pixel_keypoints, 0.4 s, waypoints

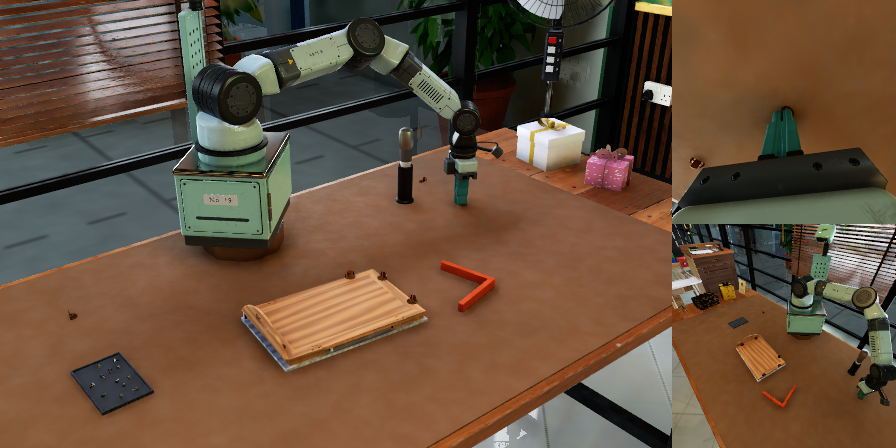R 327 -66 2037, 2 89 45, 17 44 -88, 1. Camera 875, -2 -89 -45

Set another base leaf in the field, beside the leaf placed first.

R625396499622458497624460501
